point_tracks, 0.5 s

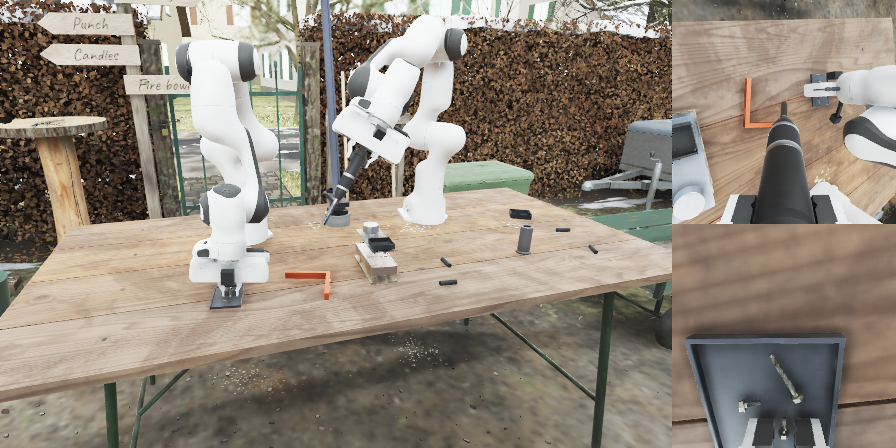R -281 180 1137, -5 94 33, 99 2 11, 12. L 59 -172 1123, -47 88 0, -86 -46 -21, 33. Camera 575, 0 -94 -34
0: (228.2, 248.9, 1.097)
1: (223.5, 290.3, 1.135)
2: (235.6, 290.3, 1.139)
10: (378.7, 117.6, 1.123)
11: (348.6, 152.9, 1.118)
12: (365.7, 162.7, 1.129)

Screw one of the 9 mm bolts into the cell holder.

0: (228.5, 250.9, 1.099)
1: (223.8, 292.2, 1.138)
2: (235.9, 292.2, 1.141)
10: (378.9, 117.3, 1.123)
11: (350.3, 153.4, 1.119)
12: (364.2, 161.5, 1.128)
